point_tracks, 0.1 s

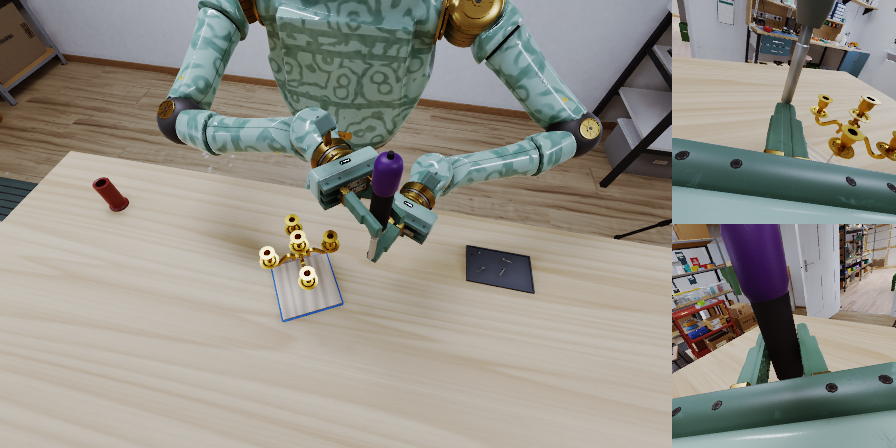R 69 -5 453, 53 69 -49, -85 42 -32, 29. L 68 52 572, -61 71 -37, -79 -50 34, 0. Base. Camera 690, 0 -57 -82
0: (338.9, 166.8, 0.512)
1: (398.9, 212.3, 0.461)
2: (370.4, 227.0, 0.445)
10: (409.5, 205.5, 0.616)
11: (368.9, 249.4, 0.575)
12: (378.5, 255.5, 0.568)
base: (0.000, 0.000, 0.000)

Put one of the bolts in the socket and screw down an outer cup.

0: (339.0, 166.3, 0.512)
1: (391.2, 215.8, 0.456)
2: (378.8, 222.2, 0.449)
10: (409.5, 205.5, 0.615)
11: (362.8, 245.6, 0.579)
12: (385.0, 259.8, 0.563)
